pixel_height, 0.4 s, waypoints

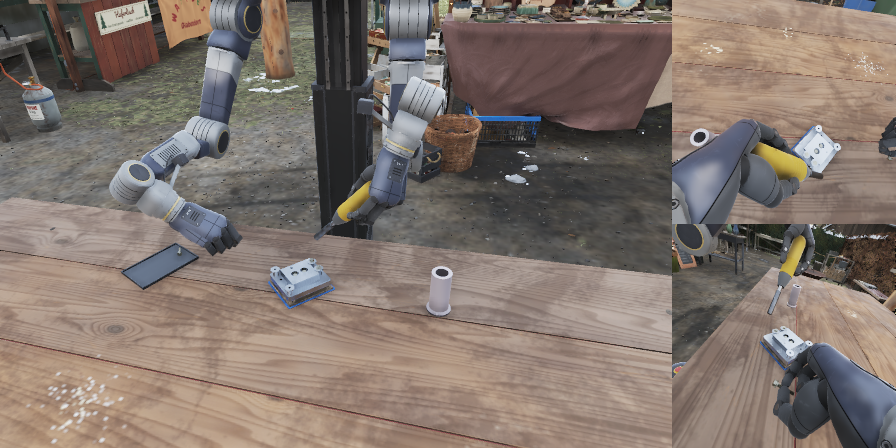R -258 585 848, 24 92 32, 89 -8 -45, 0, tips 19 40 105, 19 55 107, 7 45 63, -11 43 56, -22 42 51. L 18 471 807, -57 73 37, -5 -48 88, 28, tips 16 -25 124, 23 -68 125, 6 -67 125, -11 -43 56, -22 -42 51. Base. Camera 662, -2 54 84, 100 4 0

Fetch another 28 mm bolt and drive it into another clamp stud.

R259247085508549495500t501505497i501495498m500499501r500500500l500500500 L375209178528458518485t502469489i499516495m500513495r500500500l501501501 B500500500
